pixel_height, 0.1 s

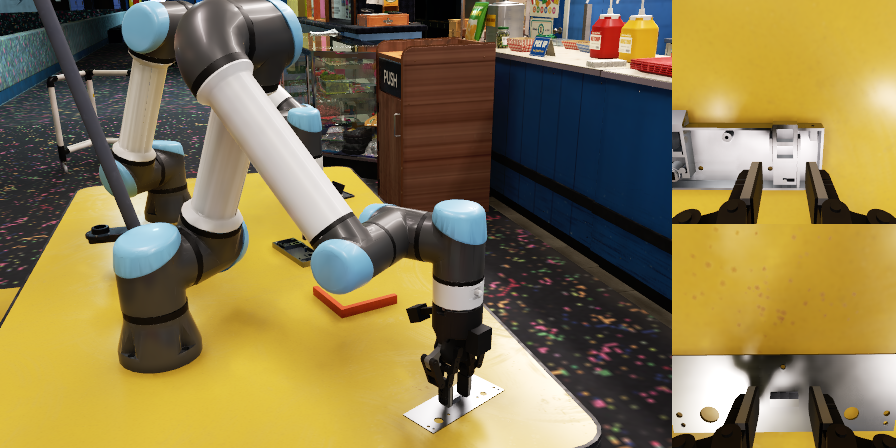R 168 588 914, 0 100 1, 77 -1 64, 35. L -81 545 1536, 0 100 0, 51 0 -86, 30. Camera 618, -1 32 95, 100 3 0

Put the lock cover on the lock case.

R454386029500500500465 L309231072
